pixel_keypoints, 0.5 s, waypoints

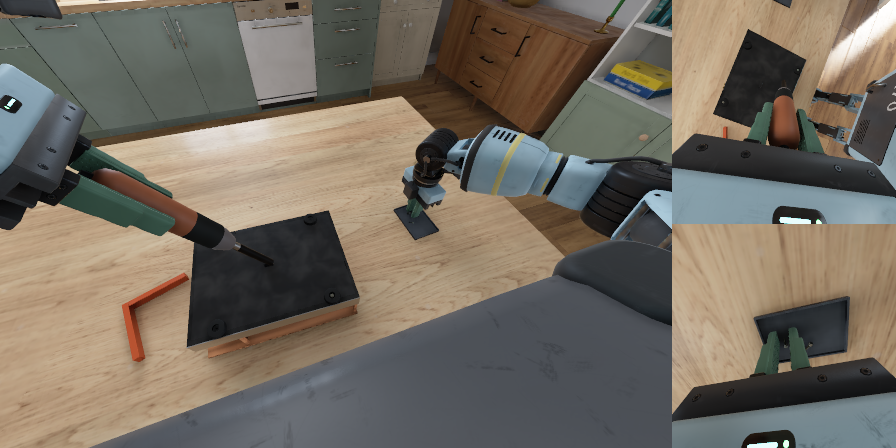R 221 -39 698, 0 59 81, 38 75 -55, 15. L -178 -16 241, 43 42 80, 45 66 -59, 32. Base. Head -18 53. Camera 549, 0 -60 -80

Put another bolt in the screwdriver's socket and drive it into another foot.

R587431497572473494578483501 L125331489319484534319465456 B500500500 E501500
